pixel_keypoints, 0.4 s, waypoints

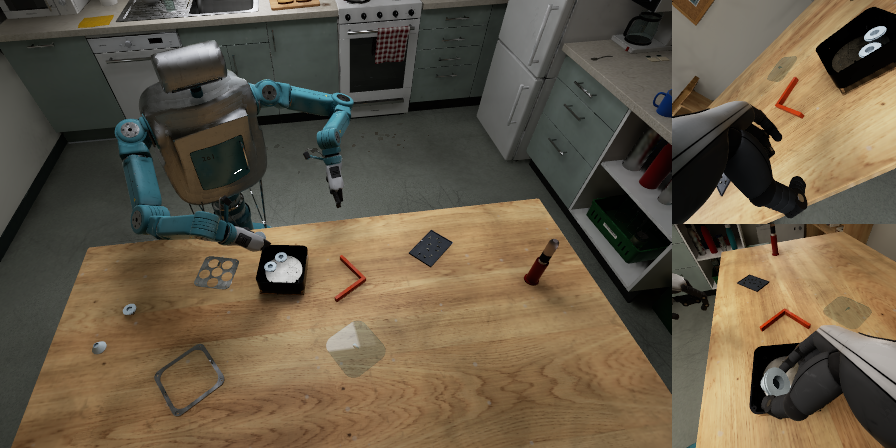R -243 46 1231, 6 0 100, 86 50 -5, 24, tips 15 19 124, 15 72 125, 7 44 68. L -4 -89 1427, 3 66 75, -29 -71 64, 38, tips 15 -11 114, 15 -83 115, 6 -44 74. Base. Camera 1902, -3 -67 -75

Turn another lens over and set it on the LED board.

R415509500420519498428524497t501505499i501496499m500500500 L497426500t499500500i500500500m500500500 B500500500
